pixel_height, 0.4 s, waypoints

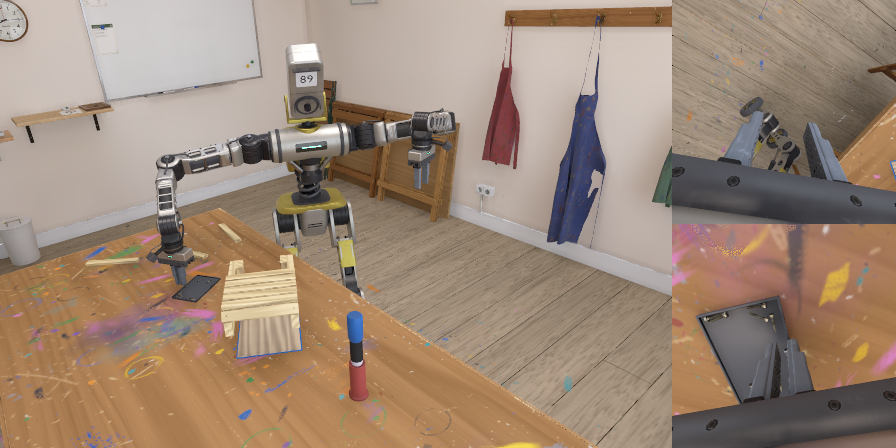R -572 830 1402, 0 100 0, -94 0 34, 10. L 256 585 1560, 0 100 0, -58 0 -82, 46. Base. Camera 868, -3 42 91, 100 6 0

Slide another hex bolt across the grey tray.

R183283019 B500500500
